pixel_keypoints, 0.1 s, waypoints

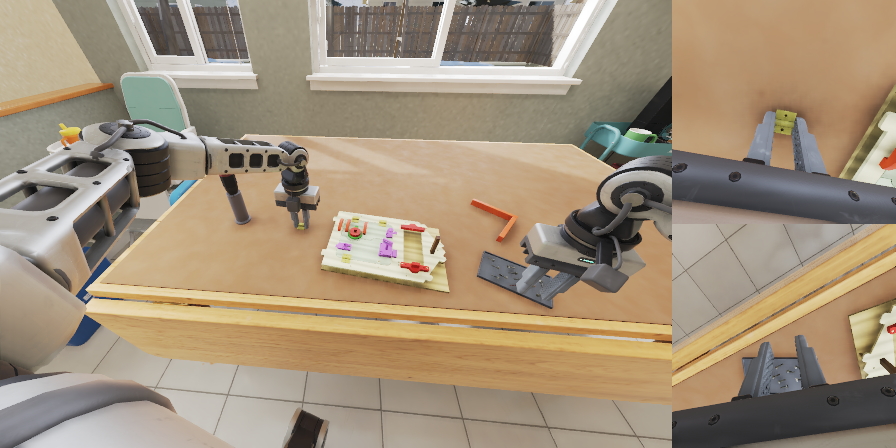R 350 114 393, 0 74 67, -93 -24 27, 26. L -102 -2 664, 0 74 67, 98 12 -14, 21. Base. Head 20 42. Camera 459, 0 -74 -67

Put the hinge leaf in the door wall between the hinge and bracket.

R748524501713600501682588500 L461435467469491473463489469 B500500500 E499500
